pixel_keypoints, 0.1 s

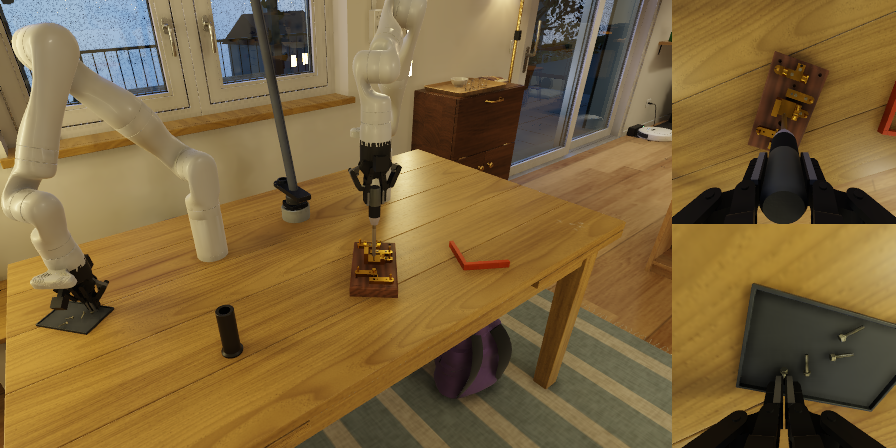R -615 198 1052, 1 76 66, -100 3 -2, 1. L 99 -74 1068, 3 89 46, 97 -13 19, 31. Camera 687, -3 -88 -48

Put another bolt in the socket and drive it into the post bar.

R237568501260616502254616502 L538388500542455498534456503
